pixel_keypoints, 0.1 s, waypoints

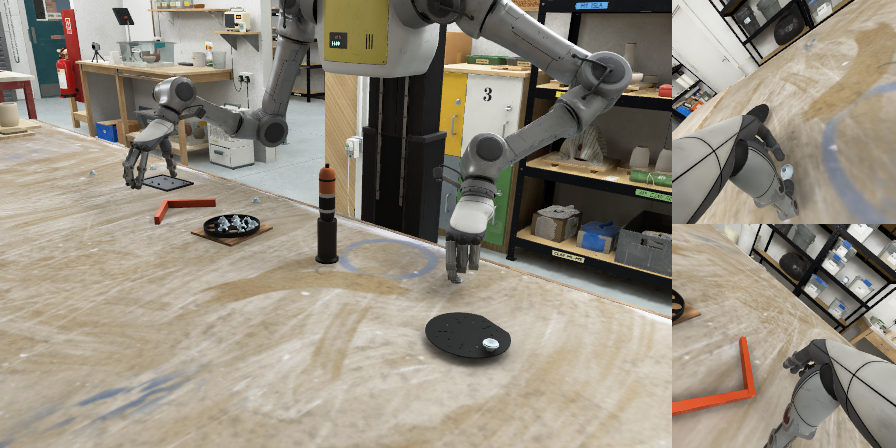R -462 -118 1405, -1 94 35, -57 29 -77, 104, tips 9 -10 133, 25 112 135, 7 113 135, -11 113 131. L 225 95 1022, -1 94 34, 38 -31 87, 17, tips 16 -28 122, 18 -74 123, 7 -47 80, -10 -43 71. Base. Camera 457, 1 -94 -35

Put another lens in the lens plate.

R316361500t500500500i500500500r500500500 L625493499620578497617588502t500499500m500500500r500500500 B500500500
